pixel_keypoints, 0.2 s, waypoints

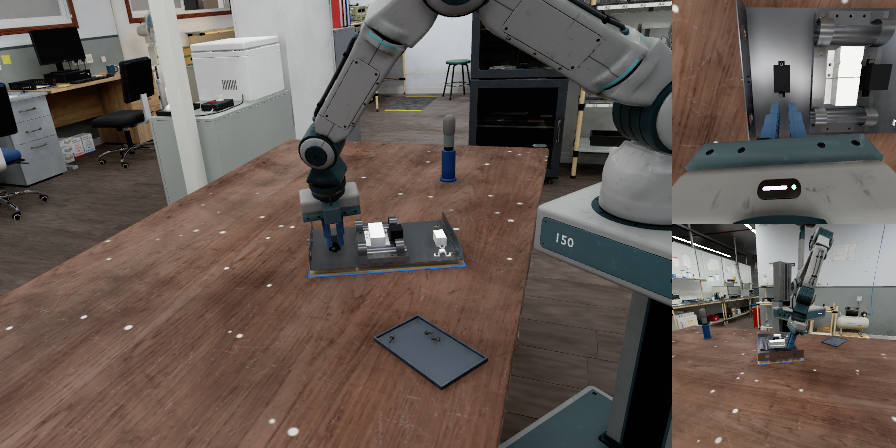R -3 31 1035, 10 76 64, 99 -15 3, 12. Base. Camera 497, -7 -91 -40

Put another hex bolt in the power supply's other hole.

R489445494491522488506515490 B500500500
